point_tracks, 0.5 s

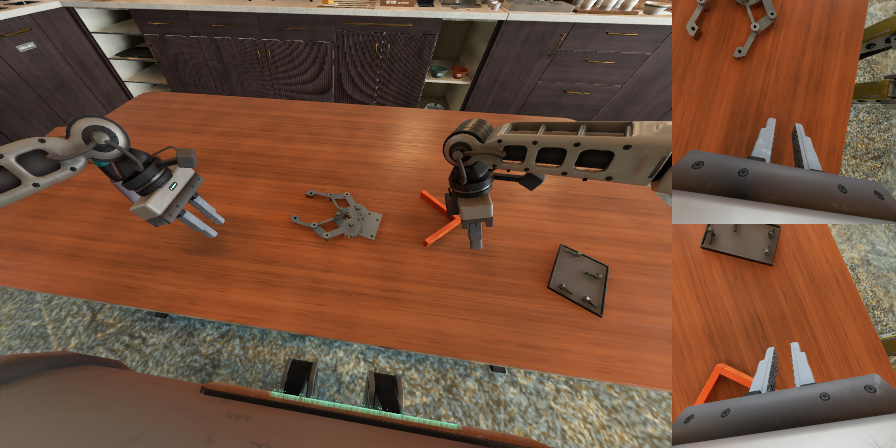R 292 30 472, 37 78 51, -30 62 -73, 20. L -255 3 465, 42 60 68, -14 78 -61, 24. Base. Head 8 52. Camera 1232, 0 -62 -79
0: (470.3, 188.6, 0.411)
1: (472.4, 231.3, 0.486)
2: (475.3, 244.0, 0.457)
10: (156.7, 182.9, 0.384)
11: (207.1, 233.2, 0.452)
12: (217.1, 216.5, 0.479)
base: (0.000, 0.000, 0.000)
head: (0.138, 0.908)

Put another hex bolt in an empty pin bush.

0: (516.6, 205.2, 0.420)
1: (541.1, 246.8, 0.459)
2: (543.1, 259.9, 0.432)
10: (156.8, 182.9, 0.384)
11: (207.2, 233.2, 0.452)
12: (217.2, 216.5, 0.479)
head: (0.138, 0.907)
